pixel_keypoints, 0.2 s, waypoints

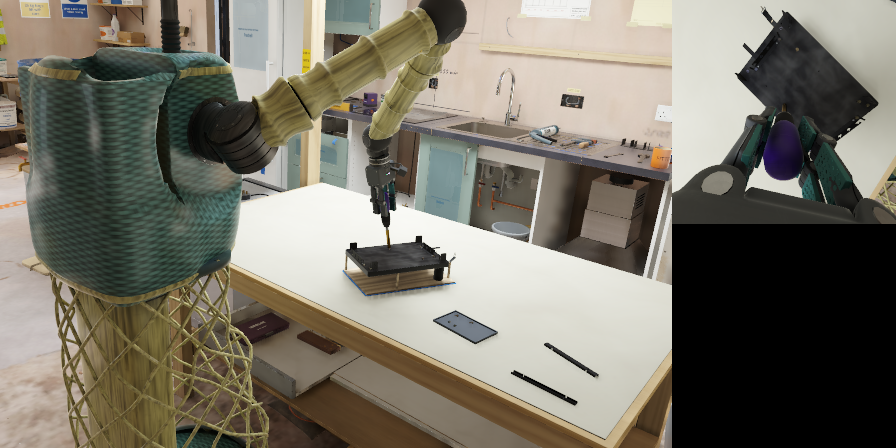R 152 -54 1866, 14 88 45, -66 42 -63, 32. Base. Camera 800, 4 -94 -34

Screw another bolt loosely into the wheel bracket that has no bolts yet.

R551416509554470500550472510 B500500500
